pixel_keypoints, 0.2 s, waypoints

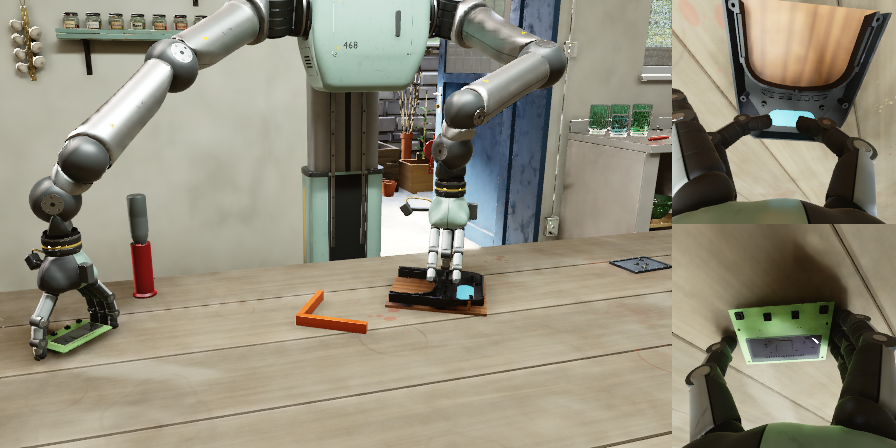R -448 186 980, 0 96 27, 41 -24 88, 114, tips 0 -67 145, 23 66 147, 0 65 147, -23 66 147. L 221 84 1147, 0 97 26, 23 -25 94, 24, tips 0 22 129, 23 -103 129, 0 -20 130, -23 -102 129. Base. Camera 1211, 0 -97 -26

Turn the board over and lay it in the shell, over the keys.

R229561501206683504267639496t500509502i500496501m500497501r500497501 L611475500609555502608568498t500500500i500500500m500500500r500500500
